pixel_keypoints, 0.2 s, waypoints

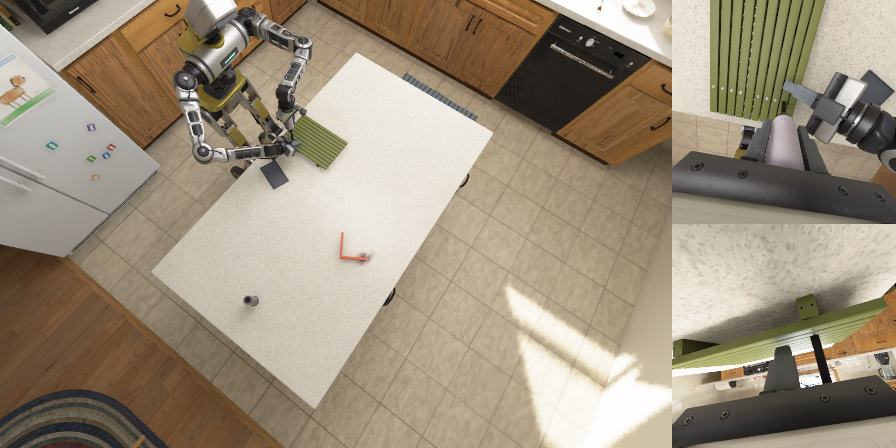R -203 -432 1499, 57 -37 74, -70 -69 19, 0. L -229 -495 1391, -4 30 95, -59 77 -27, 34. Base. Camera 1364, 4 -30 -95

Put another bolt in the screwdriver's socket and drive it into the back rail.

R446384501463380501460377501 L450326503451355504456347501 B500500500
